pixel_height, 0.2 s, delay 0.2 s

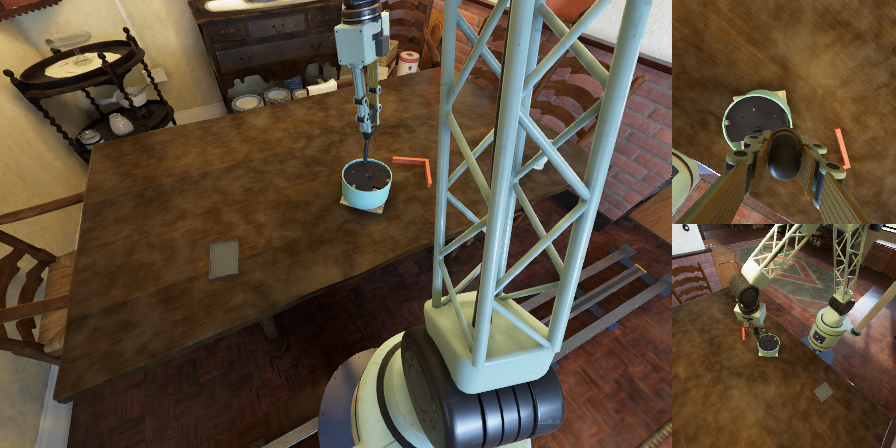R 97 435 722, 16 98 -10, 56 -1 83, 36. Base. Camera 670, 0 79 61, 100 0 0

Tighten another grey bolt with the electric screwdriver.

R368120231500500500491 B500500500
